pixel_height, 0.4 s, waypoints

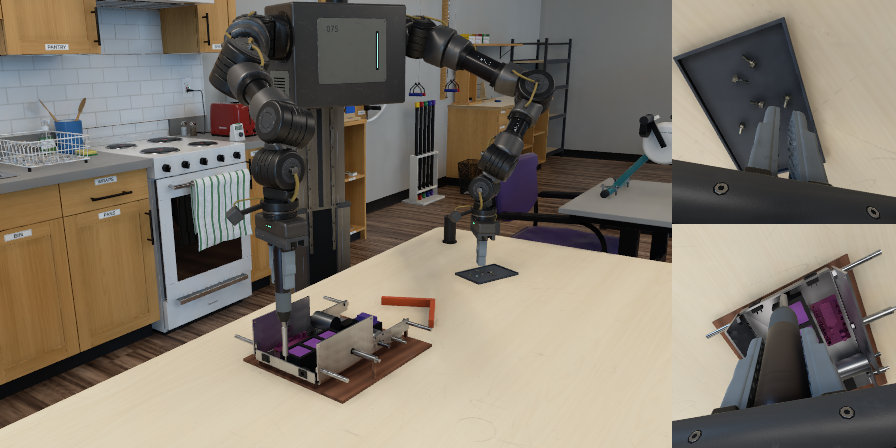R -105 403 1121, 1 100 0, -59 1 81, 30. L 397 566 1708, -1 100 0, 1 0 100, 9. Base. Camera 602, 0 26 97, 100 2 0

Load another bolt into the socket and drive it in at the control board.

R284282191500500500470 L481265020500500500501 B500500500
